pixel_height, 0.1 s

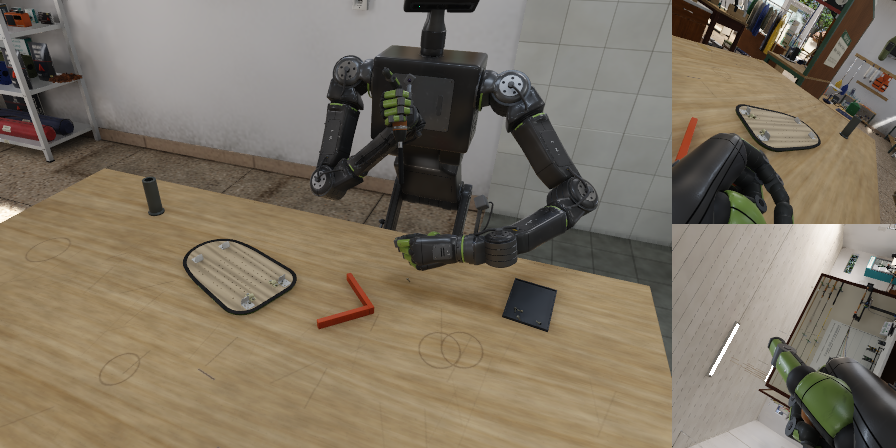R 164 296 975, 36 -47 -80, -93 -22 -29, 0, tips 66 95 80, 21 32 67, 6 29 60, -11 27 59, -29 44 73. L 156 615 903, -48 36 80, 87 7 49, 0, tips 18 -41 105, 19 -53 107, 7 -44 66, -10 -41 59, -22 -41 54. Base. Camera 728, 0 54 84, 100 0 0

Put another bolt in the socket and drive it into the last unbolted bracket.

R407096427502504500500t498500501i500501496m500503499r499503496l500500499 L402239109491505499500t501490495i502509495m500500501r500500501l501500499 B500500500
